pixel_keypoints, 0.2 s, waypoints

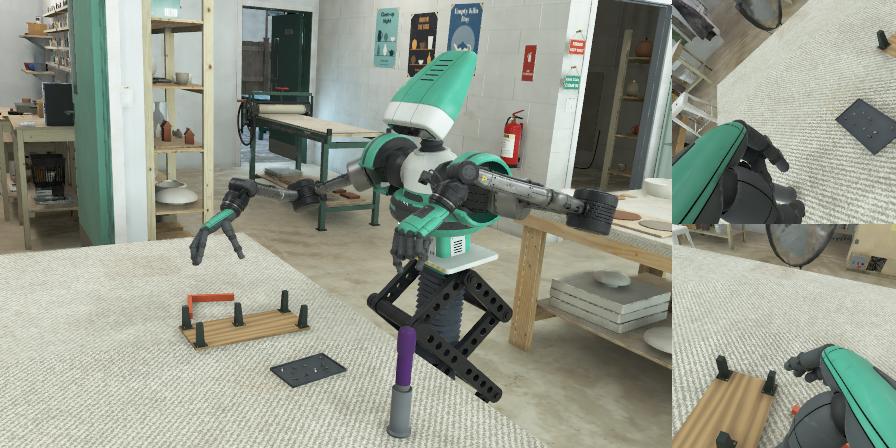R -308 88 1646, 20 96 -21, -88 8 -47, 96, tips 15 -12 123, 21 105 124, 4 106 125, -13 107 122, -28 104 102. L 156 87 1308, -5 97 25, 87 -8 48, 20, tips 15 -23 125, 15 -71 126, 6 -44 74, -10 -40 66, -21 -39 60. Base. Camera 686, 5 -97 -25

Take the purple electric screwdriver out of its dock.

R377484500404545500362551500t500500500i499500499m500500500r500500500l500500500 L577478500579560498566562501t500500500i500500500m501500499r500500500l500500500 B493526500
